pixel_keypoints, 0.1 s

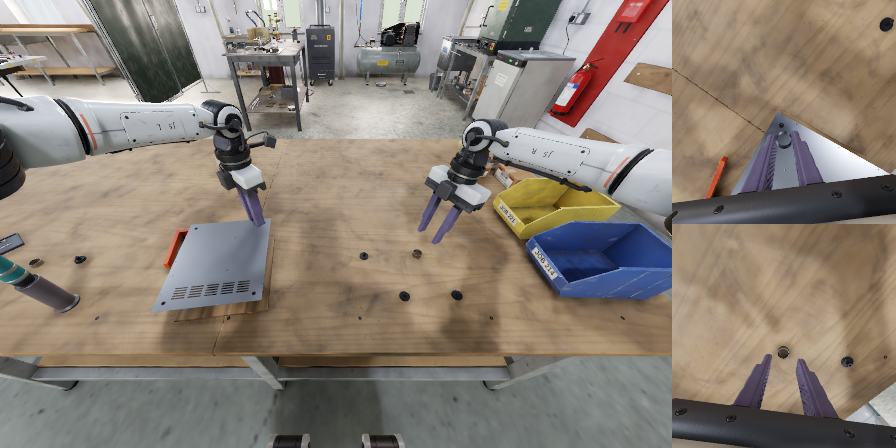R 253 24 603, -15 76 63, 50 61 -61, 40. L -217 -16 608, 0 71 71, 71 50 -50, 25. Base. Head 0 45. Camera 531, 0 -71 -71

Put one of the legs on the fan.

R613456500 L412435521426491529422486508
